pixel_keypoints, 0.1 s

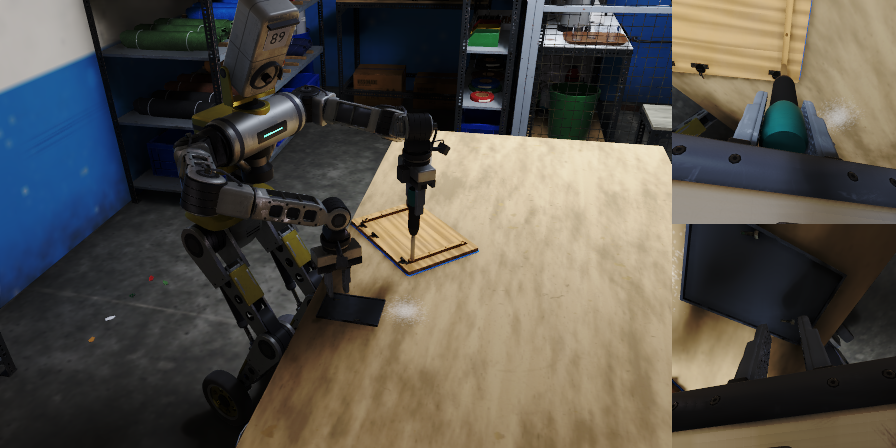R 5 157 1402, 4 86 51, -92 23 -31, 30. L 196 -45 1448, 3 86 51, 34 47 -81, 36. Base. Camera 888, -4 -86 -51

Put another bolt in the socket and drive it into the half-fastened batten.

R500533500509589503493601496 L579410502581481505573468499 B500500500
